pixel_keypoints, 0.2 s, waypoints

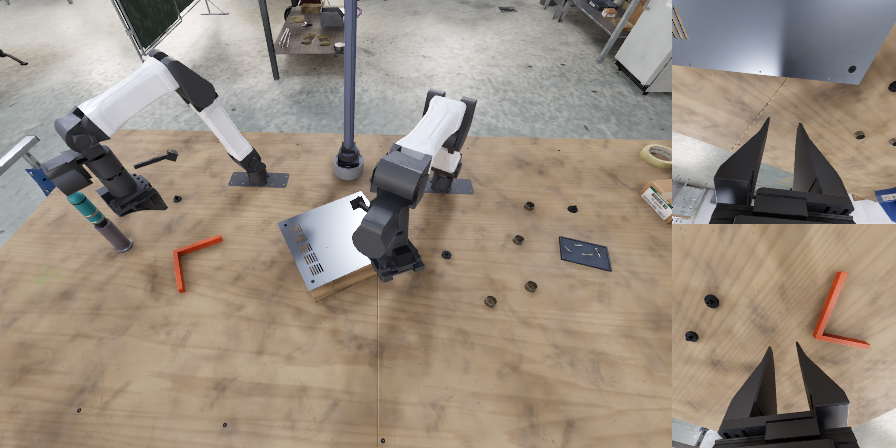R -466 -55 825, 7 63 77, 75 48 -46, 31. L 102 87 676, 10 78 62, 94 -27 19, 36. Camera 719, -4 -62 -78

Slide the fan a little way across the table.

R292404527315451522321462525 L530494501
